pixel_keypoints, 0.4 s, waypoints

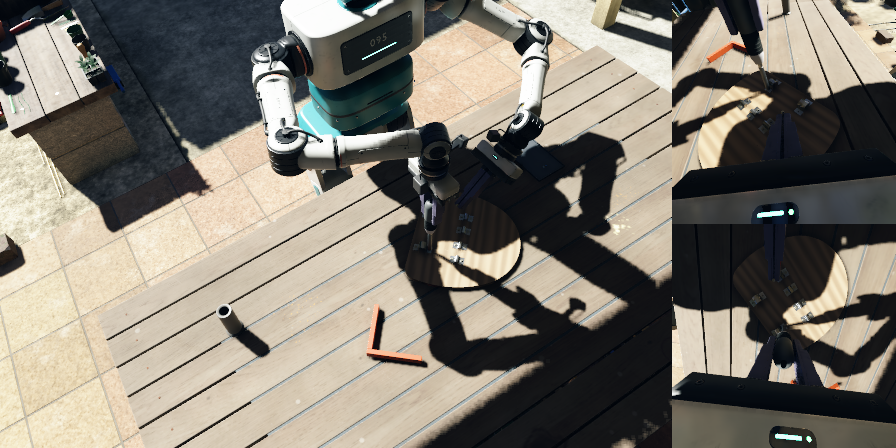R 233 -24 1349, 12 57 82, 50 67 -54, 31. L 337 -55 1484, -56 74 37, -53 -66 53, 2. Base. Camera 1287, -12 -57 -81

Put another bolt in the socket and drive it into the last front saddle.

R595440504589477502599494506 L629452509594496493597501496 B500500500
